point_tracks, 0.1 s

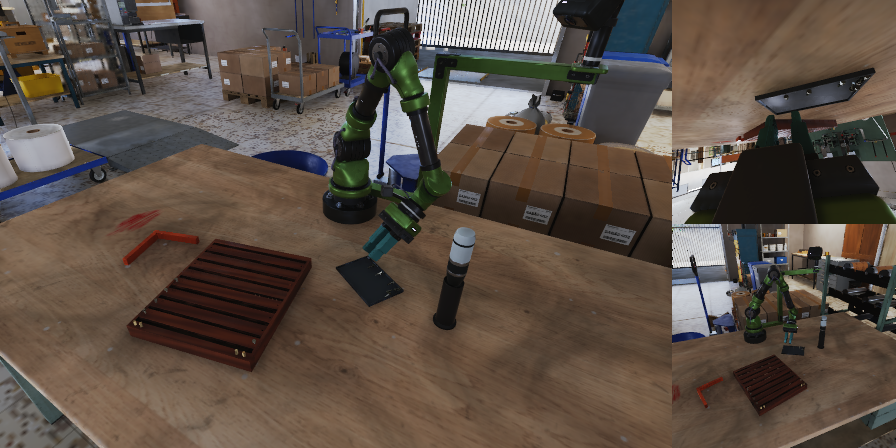R 89 67 888, -67 73 15, 39 51 -77, 22. Camera 586, 1 -84 -54
0: (405.4, 214.3, 0.871)
1: (367.4, 245.5, 0.905)
2: (375.4, 255.2, 0.872)

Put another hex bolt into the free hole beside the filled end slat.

0: (405.9, 214.7, 0.869)
1: (369.0, 247.3, 0.898)
2: (374.7, 254.2, 0.875)
